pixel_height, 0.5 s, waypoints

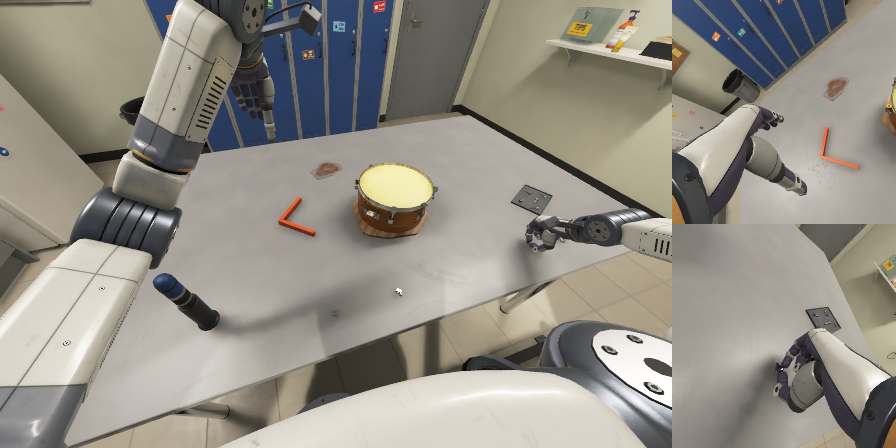R 584 540 411, 0 100 0, 19 0 98, 1, tips 18 33 107, 19 55 109, 7 43 69, -10 41 61, -21 40 55. L -143 207 474, 0 100 0, 30 0 -95, 96, tips 15 12 123, 21 -106 124, 4 -106 125, -13 -107 122, -28 -104 102. Base. Head -17 48. Camera 553, 0 74 67, 100 0 0

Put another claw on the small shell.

R480198095500455500499t500501499i500497498m500500501r500500500l500500500 L267123346 B500500500
